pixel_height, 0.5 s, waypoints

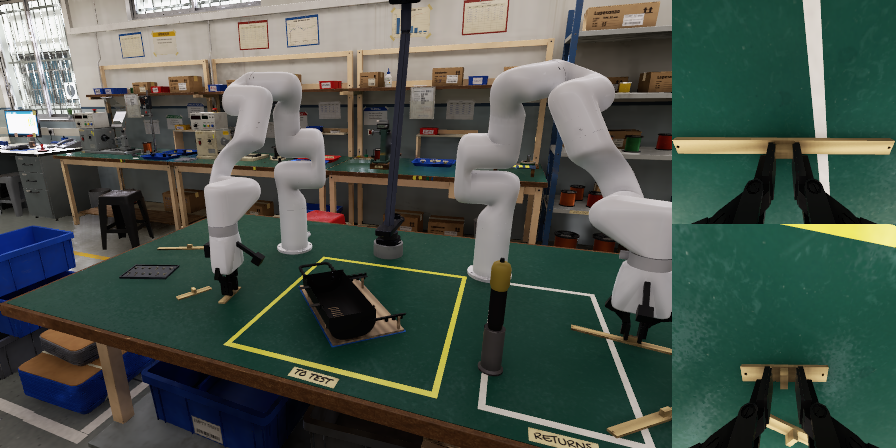R -304 495 1027, 0 100 0, -23 0 -97, 24. L 637 498 777, 0 100 0, -84 0 54, 17. Camera 530, -1 30 95, 100 2 0

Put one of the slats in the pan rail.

R226284032499500500476 L633328032500500500484
